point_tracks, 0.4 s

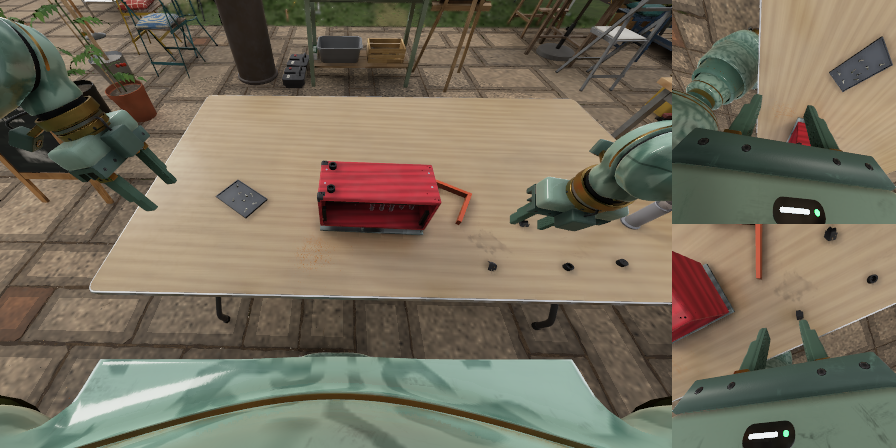R 397 -7 459, 8 32 94, 96 22 -15, 42. L -327 -61 412, 22 61 77, 6 -79 61, 60. Base. Head 0 57. Camera 585, 0 -54 -84
0: (586.5, 193.8, 0.346)
1: (512.5, 216.6, 0.464)
2: (545.6, 223.1, 0.454)
10: (87.4, 129.1, 0.320)
11: (167.9, 175.3, 0.436)
12: (144.4, 205.7, 0.387)
base: (0.000, 0.000, 0.000)
head: (0.000, 0.996)

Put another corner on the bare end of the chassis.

0: (586.6, 193.6, 0.346)
1: (512.6, 216.4, 0.464)
2: (545.7, 222.9, 0.454)
10: (87.6, 129.0, 0.320)
11: (168.0, 175.2, 0.436)
12: (144.5, 205.5, 0.388)
base: (-0.037, -0.031, 0.000)
